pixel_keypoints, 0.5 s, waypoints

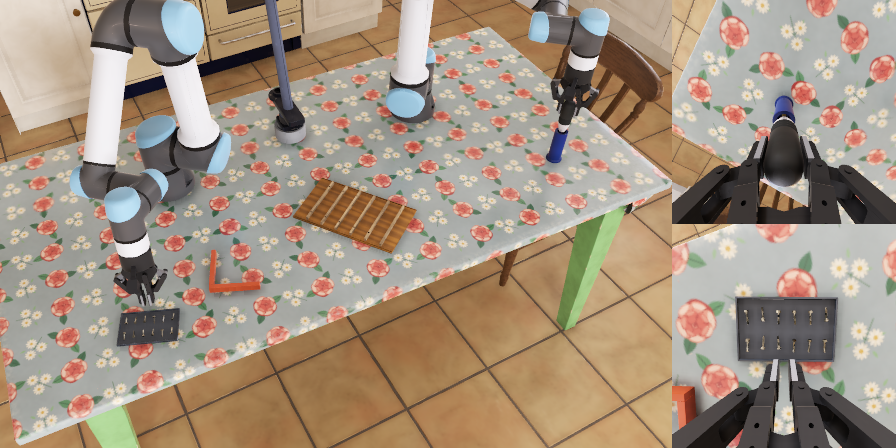R -469 178 1642, 3 82 58, -99 8 -7, 10. L 676 -339 1931, 2 68 73, -89 -32 32, 36. Camera 2151, -1 -68 -73

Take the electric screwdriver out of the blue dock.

R302594476320638488307641488 L751221455731274457747281458
